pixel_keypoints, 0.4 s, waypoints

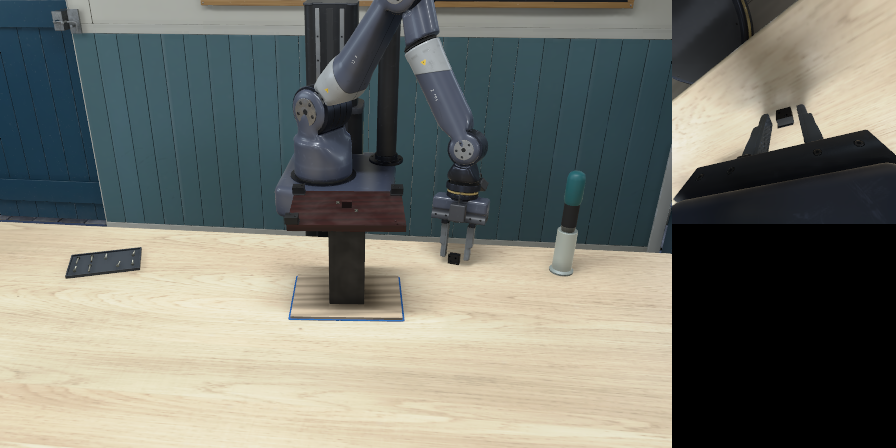R 253 60 1322, -6 96 28, 93 15 -33, 38. Base. Camera 649, -1 -90 -43

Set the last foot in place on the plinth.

R628461546605537505632544505 B500500500
